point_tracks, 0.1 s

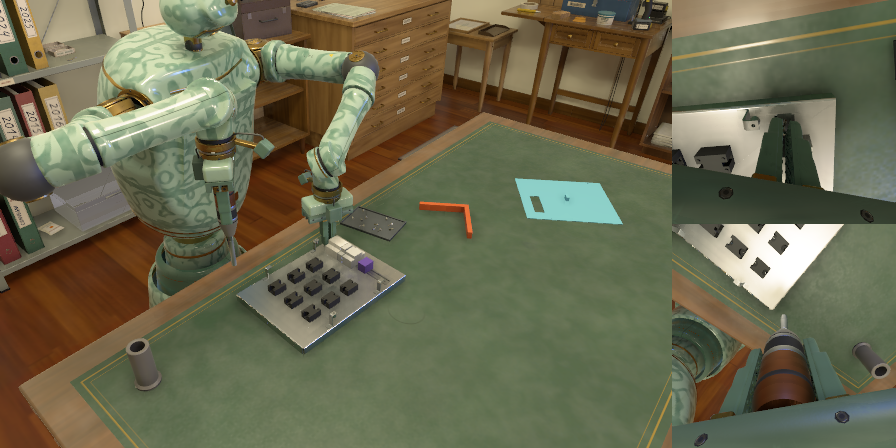R -205 -24 966, 1 83 56, 14 56 -82, 38. L -19 36 1242, 1 83 56, 90 -25 36, 5. Base. Camera 775, -1 -82 -57
0: (216.9, 152.2, 0.898)
1: (226.2, 202.0, 0.989)
2: (225.2, 218.6, 0.942)
10: (326.2, 195.5, 1.175)
11: (331.7, 236.8, 1.247)
12: (322.3, 239.5, 1.238)
base: (0.000, 0.000, 0.000)

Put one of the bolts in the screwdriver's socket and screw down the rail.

0: (216.8, 151.6, 0.898)
1: (226.0, 202.9, 0.985)
2: (225.2, 216.6, 0.946)
10: (326.4, 194.0, 1.173)
11: (332.1, 235.4, 1.246)
12: (322.1, 238.2, 1.236)
